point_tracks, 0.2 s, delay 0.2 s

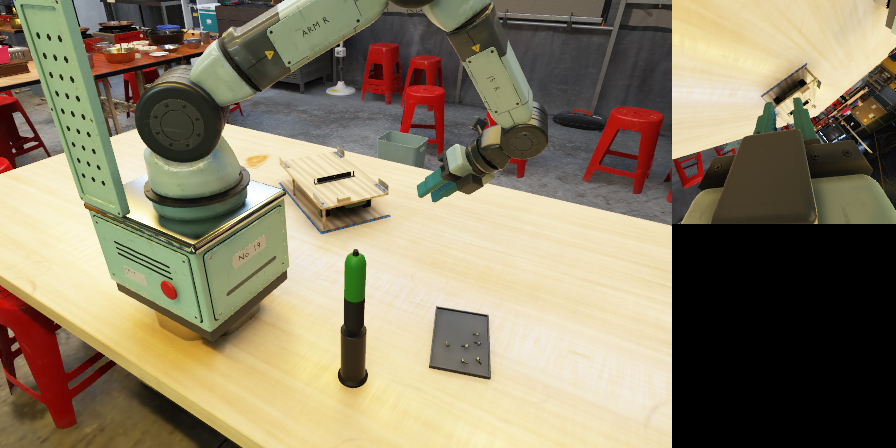R 189 -65 909, -55 41 73, -84 -21 -51, 27. Camera 579, -1 -86 -51
0: (475.0, 160.5, 0.821)
1: (437.3, 193.6, 0.921)
2: (420.3, 187.8, 0.897)

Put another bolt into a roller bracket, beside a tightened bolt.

0: (487.7, 205.4, 0.736)
1: (449.2, 221.6, 0.851)
2: (429.3, 217.7, 0.831)
